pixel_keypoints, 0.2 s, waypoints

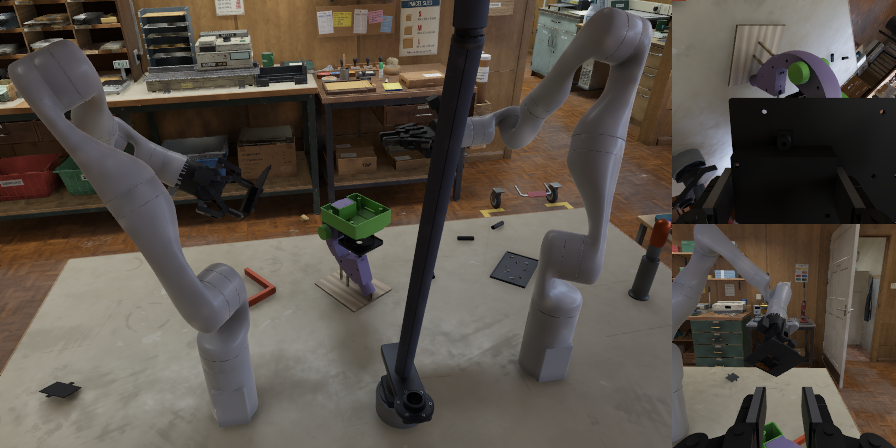R 133 -204 1164, -99 11 -11, -15 -50 86, 26. L -221 -58 1141, 87 39 30, 31 -91 29, 64. Camera 813, -3 -87 -50

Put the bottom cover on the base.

R602366500557377500552367500 L376419498430424497423464491
